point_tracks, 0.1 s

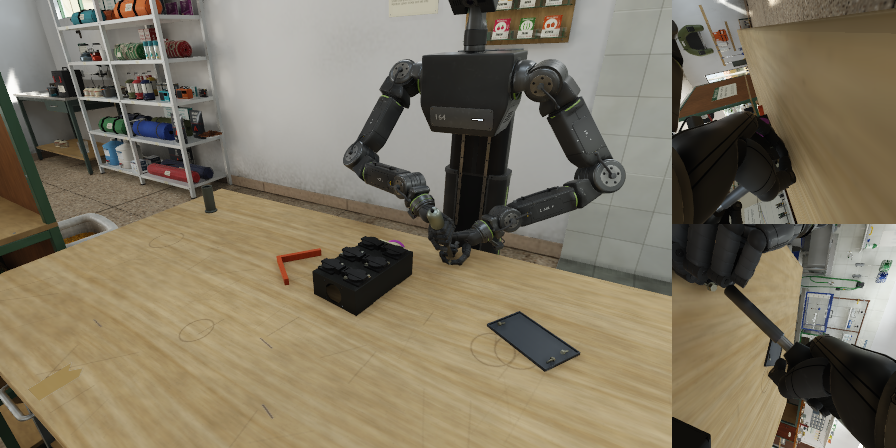R 252 67 977, -23 89 -39, 93 8 -34, 0, tips 30 53 86, 17 30 59, 5 26 62, -7 23 59, -18 23 58. L 312 111 1091, -46 79 -40, 82 21 -54, 0, tips 14 -34 90, 16 -45 91, 6 -37 56, -8 -35 50, -18 -34 45. Base. Camera 577, -5 -91 -42
0: (443.0, 207.4, 1.024)
1: (433.1, 249.7, 0.980)
2: (441.4, 250.6, 0.973)
3: (0.030, 0.053, 0.086)
4: (0.017, 0.030, 0.059)
5: (0.005, 0.026, 0.062)
6: (-0.007, 0.023, 0.059)
7: (-0.018, 0.023, 0.058)
10: (463.0, 228.6, 1.138)
11: (451.9, 264.5, 1.085)
12: (444.9, 262.6, 1.096)
13: (0.014, -0.034, 0.090)
14: (0.016, -0.045, 0.091)
15: (0.006, -0.037, 0.056)
16: (-0.008, -0.035, 0.050)
17: (-0.018, -0.034, 0.045)
base: (0.000, 0.000, 0.000)

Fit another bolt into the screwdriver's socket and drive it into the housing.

0: (443.1, 207.1, 1.023)
1: (433.2, 249.4, 0.980)
2: (441.5, 250.3, 0.973)
3: (0.029, 0.055, 0.085)
4: (0.017, 0.037, 0.046)
5: (0.005, 0.040, 0.049)
6: (-0.009, 0.038, 0.045)
7: (-0.019, 0.034, 0.036)
10: (463.0, 228.7, 1.138)
11: (452.1, 264.6, 1.085)
12: (444.8, 262.6, 1.096)
13: (0.015, -0.035, 0.089)
14: (0.017, -0.043, 0.090)
17: (-0.018, -0.034, 0.046)
